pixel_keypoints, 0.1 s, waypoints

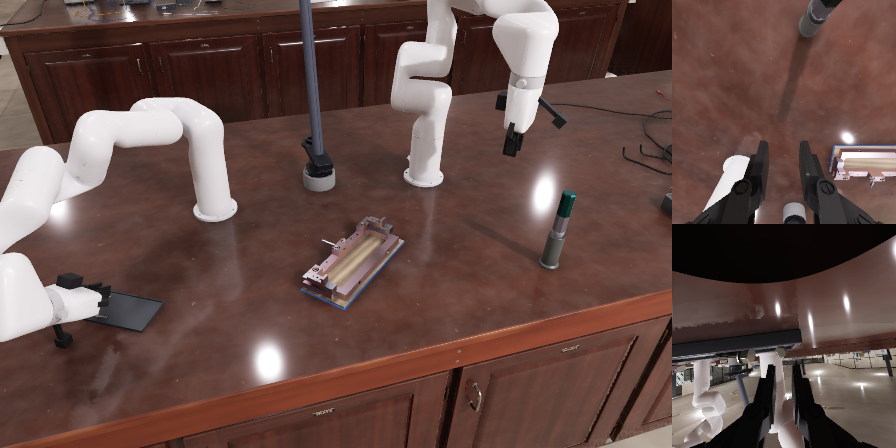R -537 153 1159, 20 -6 98, -95 -27 18, 16. L 434 -197 1259, 1 82 58, -55 49 -68, 30. Camera 839, 0 -82 -58

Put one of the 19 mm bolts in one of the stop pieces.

R226624508271610507258603507 L685308500
